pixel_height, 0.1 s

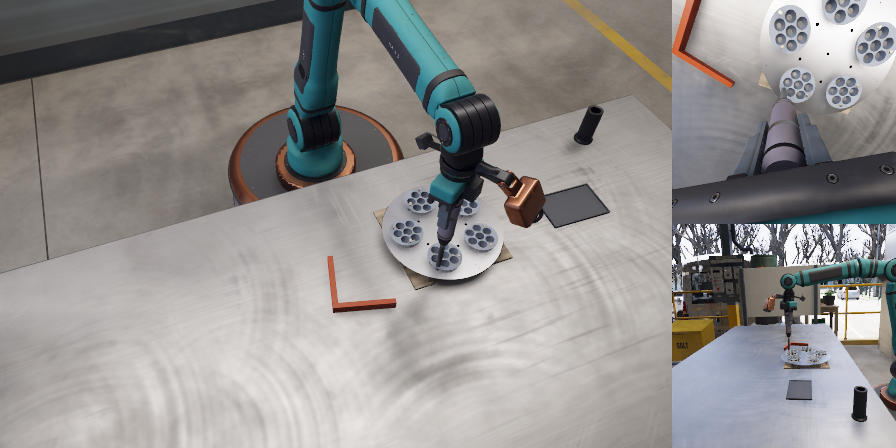R 214 844 698, 2 100 -2, 60 1 80, 32. Base. Camera 1046, 0 78 63, 100 0 0

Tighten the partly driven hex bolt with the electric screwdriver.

R448216199501500500468 B500500500
